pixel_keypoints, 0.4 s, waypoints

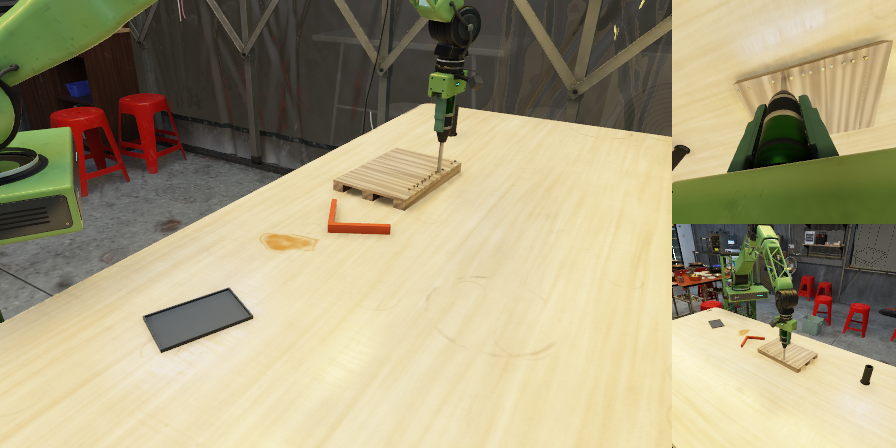R 265 -234 1261, -1 89 46, -59 36 -72, 37. Base. Camera 506, 0 -89 -45

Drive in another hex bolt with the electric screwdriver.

R610286502607359491603362512 B500500500
